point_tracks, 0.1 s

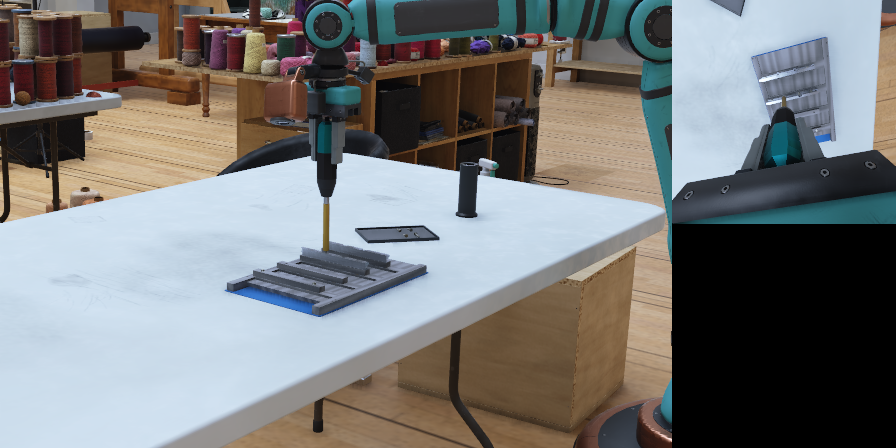R -16 -119 1909, -1 97 24, 79 16 -59, 33. Base. Camera 572, 2 -97 -25
0: (326.4, 84.7, 1.880)
1: (313.7, 152.4, 1.925)
2: (338.1, 156.1, 1.893)
base: (0.000, 0.000, 0.000)

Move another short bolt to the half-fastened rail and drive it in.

0: (325.5, 86.8, 1.880)
1: (320.3, 155.6, 1.916)
2: (329.6, 157.0, 1.904)
